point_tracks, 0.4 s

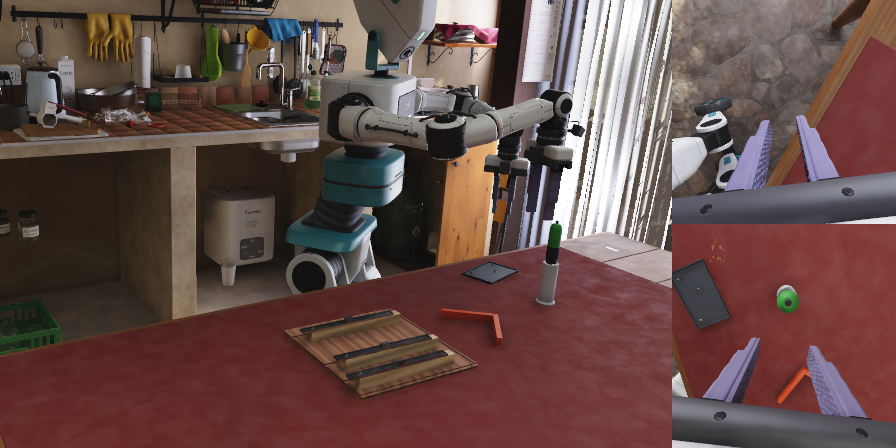R 492 -31 1750, -6 95 29, 32 30 -90, 60. L 513 -43 2246, -5 95 29, 93 15 -33, 32. Base. Camera 702, 5 -95 -29
0: (546.0, 161.5, 1.715)
1: (529.5, 205.6, 1.786)
2: (548.5, 214.9, 1.714)
10: (505.1, 171.2, 2.211)
11: (509.0, 210.2, 2.238)
12: (492.2, 207.8, 2.255)
base: (0.000, 0.000, 0.000)

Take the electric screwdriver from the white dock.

0: (564.0, 167.2, 1.738)
1: (546.4, 210.7, 1.808)
2: (568.3, 219.8, 1.738)
10: (505.0, 171.2, 2.211)
11: (508.9, 210.2, 2.238)
12: (492.0, 207.8, 2.255)
